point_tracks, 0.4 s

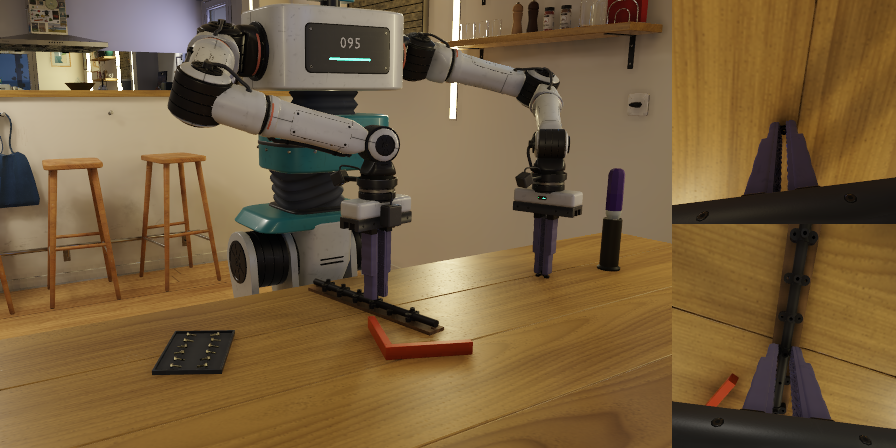R 71 118 1105, 0 98 20, 76 -14 64, 15. L 436 92 1314, 1 98 21, -73 -14 67, 7. Base. Camera 379, 0 -98 -20
0: (375.6, 223.1, 1.081)
1: (367.8, 291.5, 1.094)
2: (382.0, 287.5, 1.117)
10: (545.6, 210.6, 1.289)
11: (536.0, 265.4, 1.323)
12: (548.2, 267.8, 1.305)
base: (0.000, 0.000, 0.000)

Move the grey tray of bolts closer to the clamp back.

0: (351.5, 207.5, 1.048)
1: (334.3, 279.7, 1.053)
2: (367.8, 272.9, 1.092)
10: (543.7, 197.9, 1.279)
11: (535.6, 253.8, 1.310)
12: (544.9, 255.4, 1.297)
